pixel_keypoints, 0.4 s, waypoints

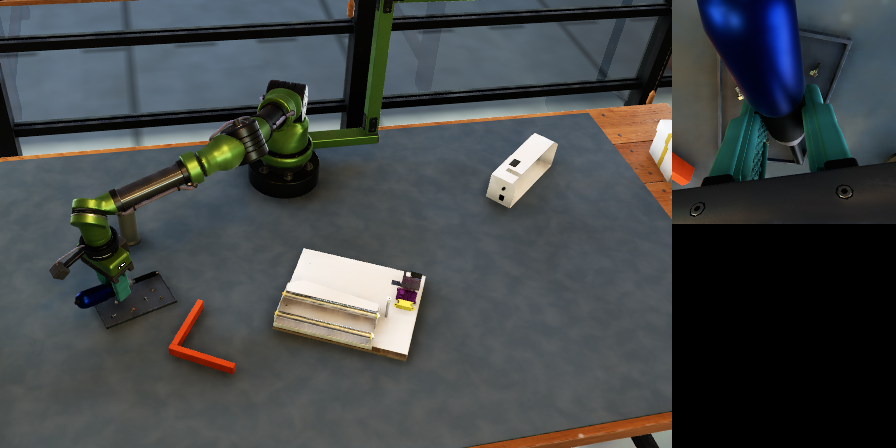R -433 126 1586, 1 66 75, -80 -45 40, 29. Camera 1243, 7 -73 -68

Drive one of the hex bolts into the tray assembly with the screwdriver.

R269536501286597505279590498
